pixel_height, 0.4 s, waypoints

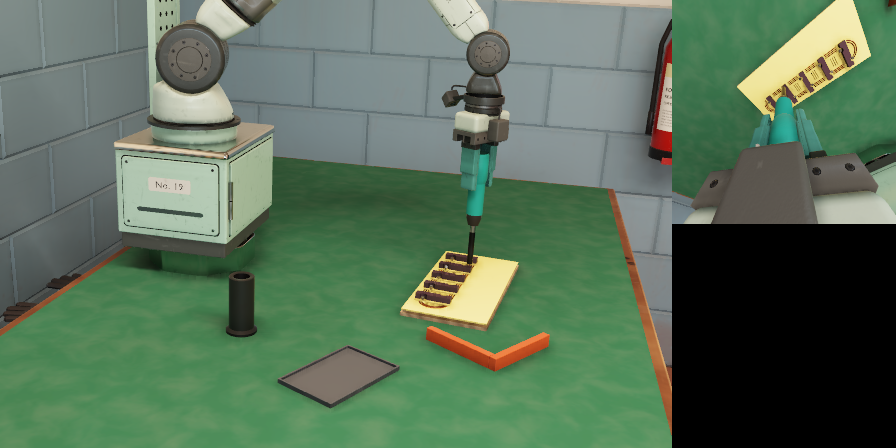R 263 366 1420, 0 100 0, -73 0 -68, 34. Camera 552, 1 31 95, 100 -4 0

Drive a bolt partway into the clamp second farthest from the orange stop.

R471177188500500501466
